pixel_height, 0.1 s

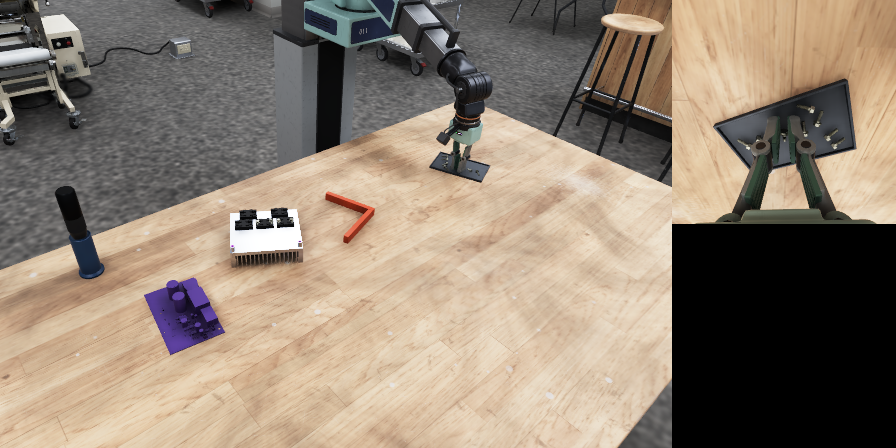R 369 704 1201, 4 100 5, -69 0 72, 8. Base. Camera 723, 3 61 79, 100 -4 0

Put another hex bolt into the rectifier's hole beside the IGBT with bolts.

R458163022500500500492
